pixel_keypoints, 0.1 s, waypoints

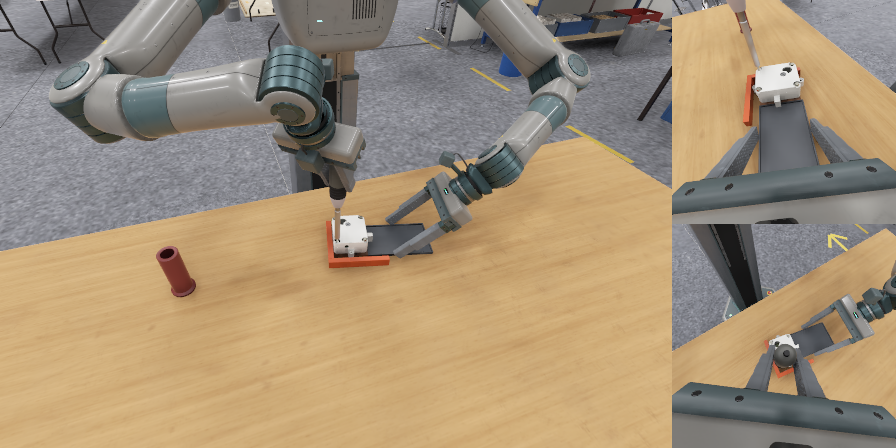R 6 -81 649, 22 31 92, 90 31 -32, 32. L 139 26 804, -71 54 46, -6 -69 72, 96. Base. Camera 589, 0 -73 -69

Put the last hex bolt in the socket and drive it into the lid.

R486394515492437510513446515 L598472502550492496559540505 B500500500
